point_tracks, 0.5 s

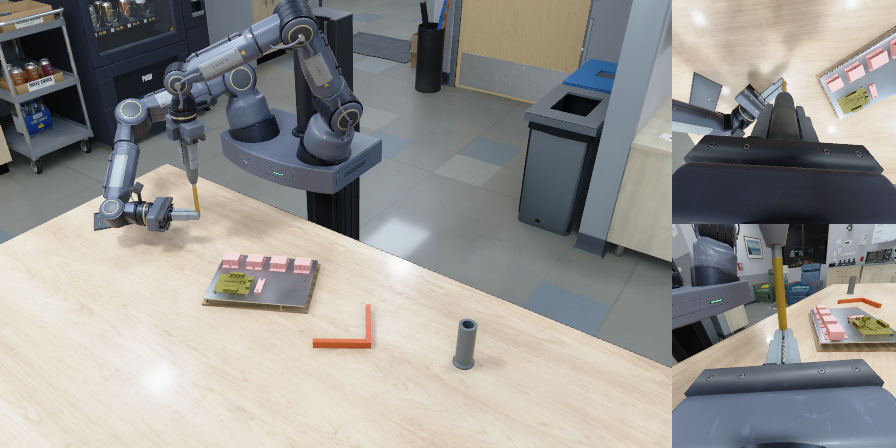R -388 -25 1722, 100 2 -2, -3 55 -84, 2. L -382 -163 1628, -1 84 55, 68 40 -61, 31. Base. Camera 1007, -2 -84 -54
0: (151.1, 212.8, 1.725)
1: (195.1, 211.7, 1.731)
2: (193.3, 216.0, 1.713)
10: (183.0, 117.9, 1.563)
11: (194.1, 164.1, 1.613)
12: (183.5, 157.3, 1.644)
base: (0.000, 0.000, 0.000)

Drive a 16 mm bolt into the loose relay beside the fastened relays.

0: (151.3, 212.9, 1.726)
1: (195.0, 211.2, 1.730)
2: (193.4, 215.1, 1.713)
10: (183.2, 117.4, 1.562)
11: (191.0, 161.5, 1.621)
12: (186.9, 158.9, 1.634)
